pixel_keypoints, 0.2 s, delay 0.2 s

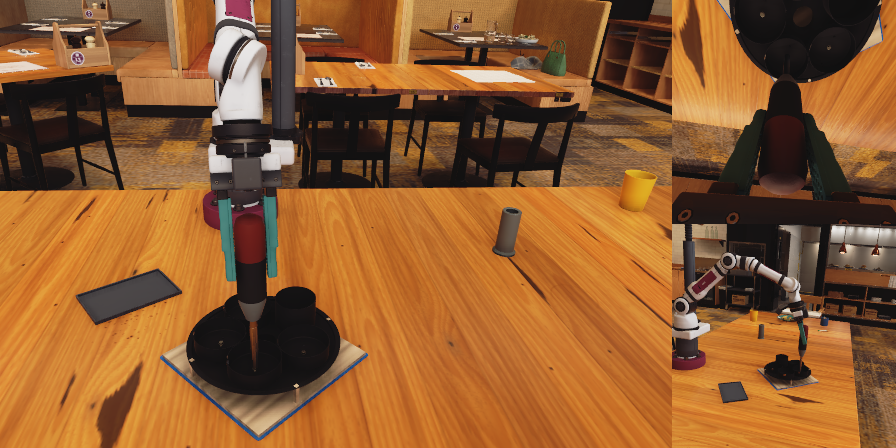R -103 54 621, 4 99 14, 97 -7 23, 37. Camera 519, 4 -90 -44

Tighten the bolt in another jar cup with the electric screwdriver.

R409424503395574505434569501
